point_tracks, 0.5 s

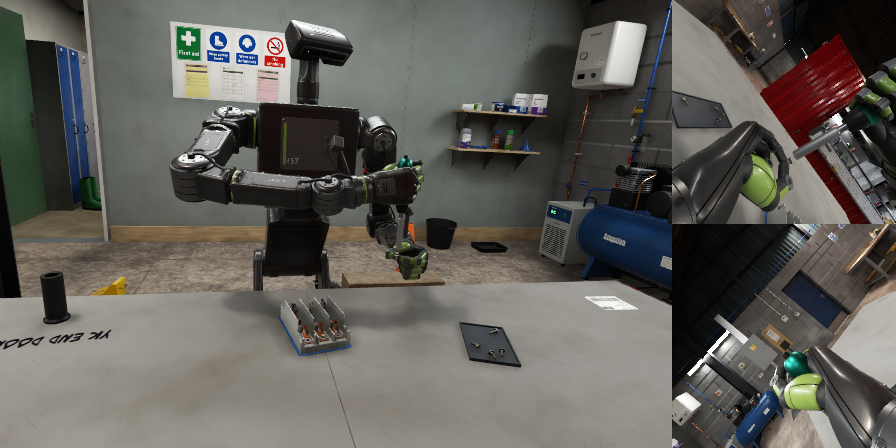R 180 -118 899, 58 -26 77, 80 4 -59, 0, tips 35 64 103, 20 38 68, 5 37 68, -9 32 64, -22 30 61. L 131 79 890, -67 8 -74, -74 -22 64, 0, tips 18 -40 106, 19 -54 108, 7 -45 63, -10 -43 56, -22 -42 51. Base. Camera 441, 6 -97 -25
0: (389.4, 180.1, 0.807)
1: (410.9, 170.5, 0.905)
2: (419.1, 170.2, 0.893)
3: (0.035, 0.064, 0.103)
4: (0.020, 0.038, 0.068)
5: (0.005, 0.037, 0.068)
6: (-0.009, 0.032, 0.064)
7: (-0.022, 0.030, 0.061)
10: (421.1, 251.2, 0.979)
11: (390.1, 257.1, 0.896)
12: (397.6, 259.6, 0.884)
13: (0.018, -0.040, 0.106)
14: (0.019, -0.054, 0.108)
15: (0.007, -0.045, 0.063)
16: (-0.010, -0.043, 0.056)
17: (-0.022, -0.042, 0.051)
base: (0.000, 0.000, 0.000)

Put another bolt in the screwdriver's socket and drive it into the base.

0: (389.4, 179.6, 0.807)
1: (410.9, 170.4, 0.905)
2: (419.1, 170.1, 0.893)
3: (0.034, 0.064, 0.102)
4: (0.021, 0.046, 0.055)
5: (0.006, 0.044, 0.054)
6: (-0.011, 0.043, 0.053)
7: (-0.023, 0.039, 0.048)
10: (422.6, 248.3, 0.976)
11: (391.6, 254.0, 0.893)
12: (399.1, 256.4, 0.880)
13: (0.021, -0.058, 0.094)
14: (0.023, -0.037, 0.095)
17: (-0.021, -0.042, 0.051)
